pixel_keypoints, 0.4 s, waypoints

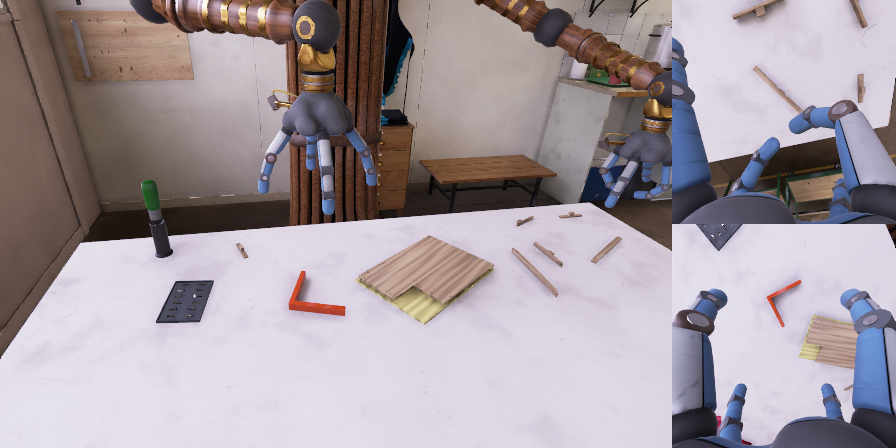R -34 -85 815, -1 88 48, 98 -9 17, 195, tips 0 -110 179, 109 0 179, 0 109 179, -109 0 179. L 803 -80 1110, -1 88 47, -64 -37 67, 25, tips 0 23 163, 146 0 157, 0 -22 163, -144 0 160. Base. Camera 629, 1 -88 -48

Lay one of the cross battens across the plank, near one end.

R481442578433524574530511570i500500500m500500500r500500500 L788460555766511550780519557t500500500i500500500m500500500r497500498 B500500500
